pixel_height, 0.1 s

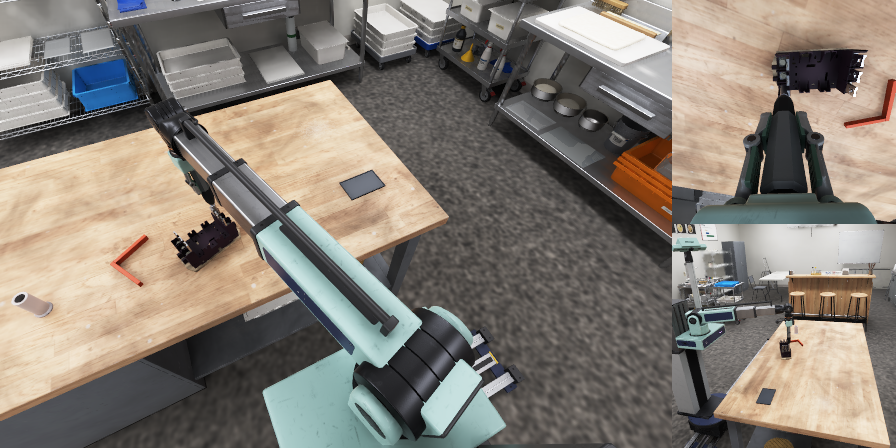R -384 677 616, 1 100 0, -68 0 -73, 29. Base. Camera 899, 0 82 58, 100 0 0

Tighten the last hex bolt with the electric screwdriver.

R202185219500500499471 B500500500
